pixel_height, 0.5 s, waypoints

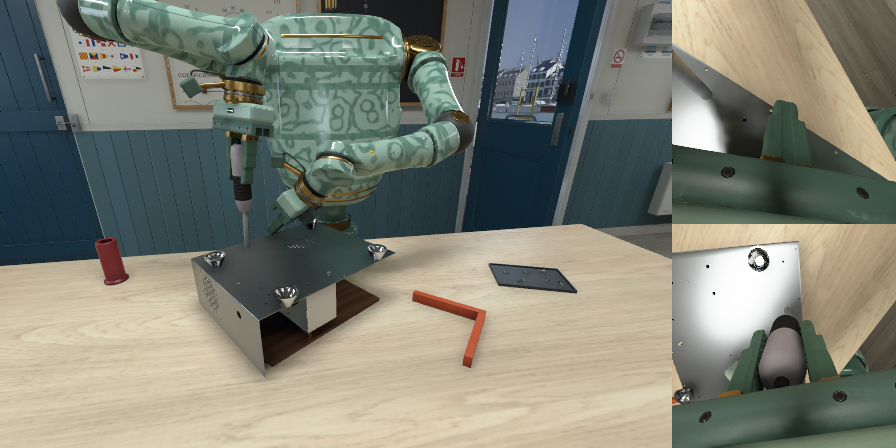R -174 113 559, -15 99 -7, -77 -7 63, 31. L -138 243 630, -65 69 30, 43 1 90, 0. Base. Camera 364, 0 35 94, 100 1 0

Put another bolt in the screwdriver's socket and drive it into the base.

R239177247500500500491 L274232109499500498500 B500500500
